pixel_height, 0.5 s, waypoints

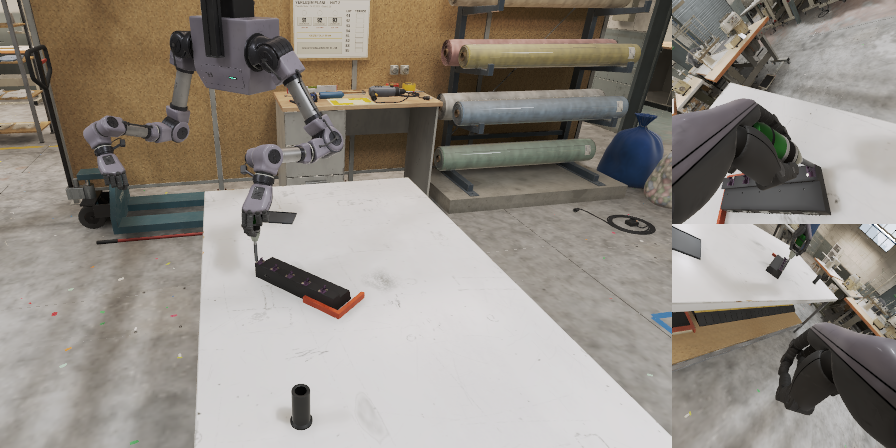R -790 689 1618, 0 100 0, 66 0 -75, 0, tips 16 41 108, 21 50 109, 5 44 70, -11 40 62, -27 38 56. L -237 658 1264, 2 100 8, 28 -8 96, 28, tips 15 -25 124, 22 -69 125, 5 -68 125, -12 -43 56, -28 -40 50. Base. Camera 831, 1 45 89, 100 -2 0

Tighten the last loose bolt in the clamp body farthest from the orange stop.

R120189142500500500501t501501499i500499499m500500500r500500500l500500500 L254229168500500500485t505465486i498522492m500520491r500500500l500501501 B500500500
